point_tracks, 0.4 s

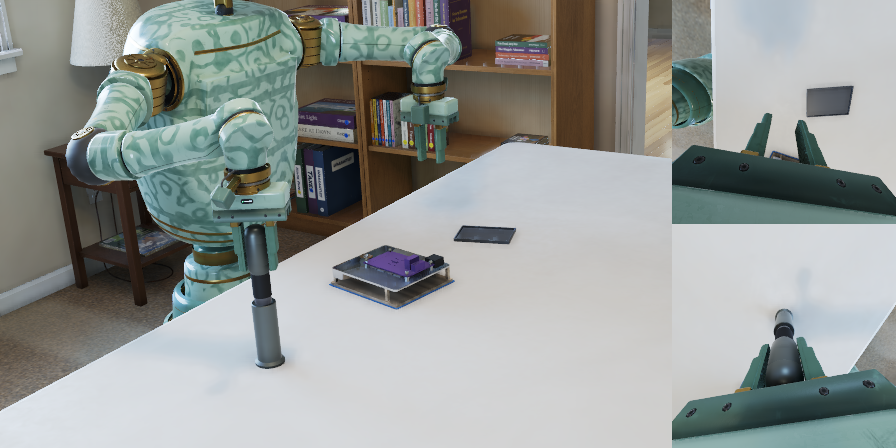R -119 58 1475, 8 94 34, -99 3 15, 36. L 197 -141 1987, 8 94 34, 79 15 -59, 34. Base. Camera 1476, -8 -94 -34
0: (248.4, 186.4, 1.433)
1: (275.2, 260.2, 1.470)
2: (239.8, 261.2, 1.479)
10: (427.8, 97.6, 1.946)
11: (441.4, 156.1, 1.971)
12: (419.3, 153.3, 2.003)
base: (0.000, 0.000, 0.000)

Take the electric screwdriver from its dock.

0: (244.6, 154.5, 1.416)
1: (268.2, 230.1, 1.454)
2: (238.9, 231.0, 1.461)
10: (427.6, 97.5, 1.946)
11: (441.3, 156.0, 1.971)
12: (419.2, 153.1, 2.003)
